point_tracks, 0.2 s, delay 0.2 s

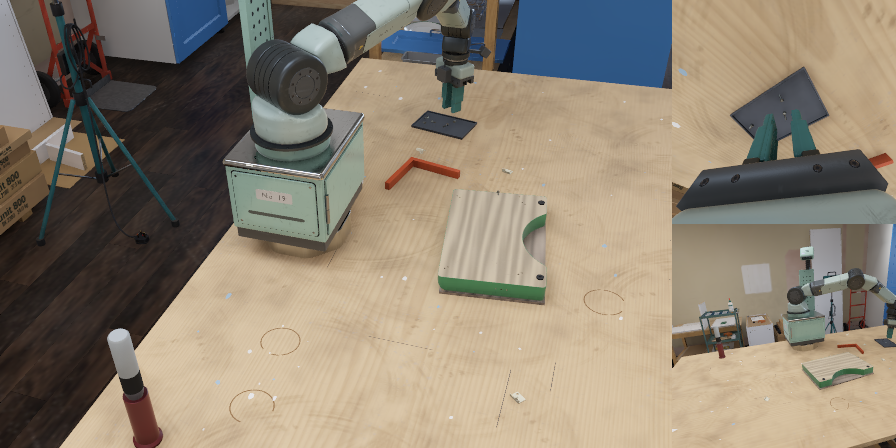R 304 -311 1999, 1 83 56, 58 45 -67, 23. Camera 1749, -5 -81 -58
0: (454.2, 61.0, 1.931)
1: (445.2, 101.4, 2.013)
2: (456.4, 107.1, 1.984)

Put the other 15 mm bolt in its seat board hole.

0: (454.0, 73.4, 1.951)
1: (446.6, 113.7, 2.029)
2: (454.7, 117.9, 2.008)
